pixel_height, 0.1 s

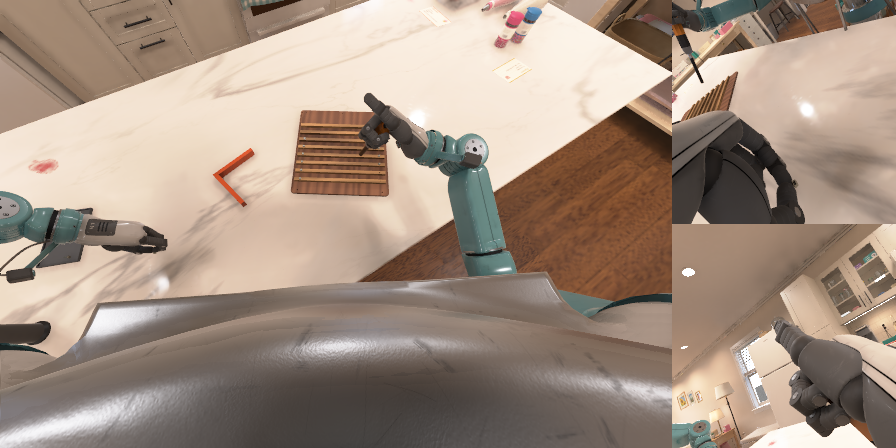R 29 314 273, -89 10 -45, -44 -48 76, 0, tips 65 95 79, 22 38 60, 5 35 57. L -422 515 143, 7 100 -4, -97 6 -22, 0, tips 18 -39 106, 20 -52 108, 6 -45 63. Base. Head -4 68. Camera 549, 0 93 37, 100 0 0

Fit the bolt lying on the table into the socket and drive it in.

R328161228514492489500t499501500i500502499m500504498 L167240036496499499500t500496498i500505497m500500500 B500500500
